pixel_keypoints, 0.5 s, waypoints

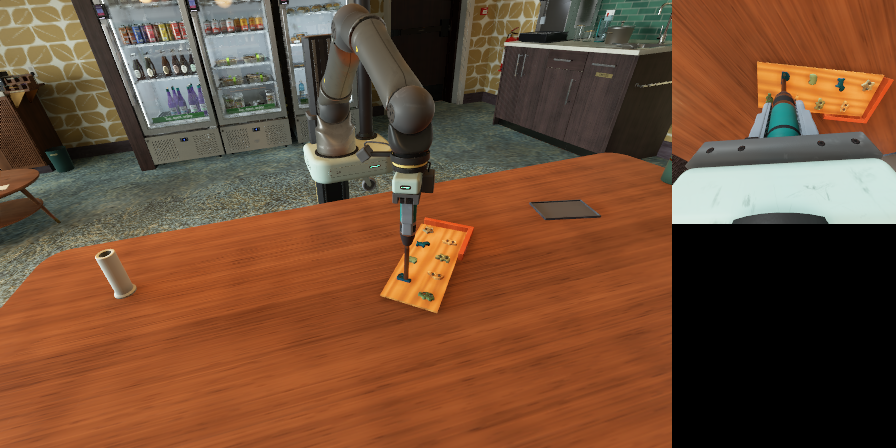R 148 -1 673, 10 85 51, 31 -52 80, 33. Base. Camera 522, -8 -85 -53

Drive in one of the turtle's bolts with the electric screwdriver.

R589409511580501511582487501
